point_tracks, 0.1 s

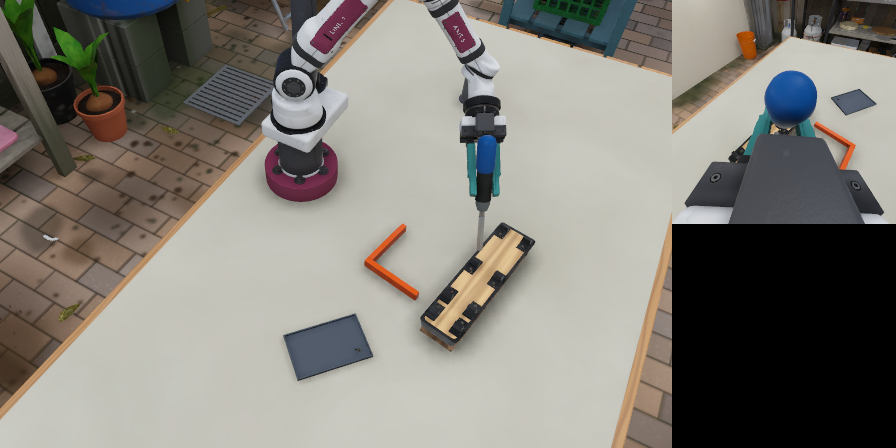R 273 -63 1069, -3 97 -22, -99 0 11, 29. Camera 1764, 1 -63 -78
0: (481.4, 127.4, 1.096)
1: (497.1, 188.6, 1.067)
2: (469.8, 188.7, 1.072)

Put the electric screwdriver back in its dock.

0: (473.4, 103.2, 1.105)
1: (489.2, 163.8, 1.089)
2: (478.9, 165.1, 1.087)
